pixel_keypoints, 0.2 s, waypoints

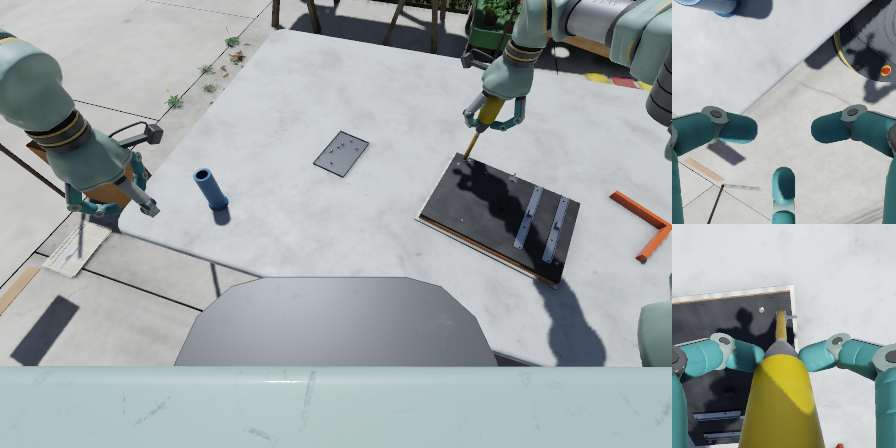R 341 -232 676, 1 51 86, 93 -31 18, 28, tips 0 -24 132, 19 9 132, -19 10 132. L -345 -35 507, 0 52 85, 87 42 -26, 44, tips 0 30 133, 26 -15 133, -26 -15 133. Base. Head 0 59. Camera 1356, 0 -52 -86

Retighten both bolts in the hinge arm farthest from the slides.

R672275501642354498649343504t500521486i477485480m525485476 L250394500315481499287457502t500500500i500500500m500500500 B500500500 E500500
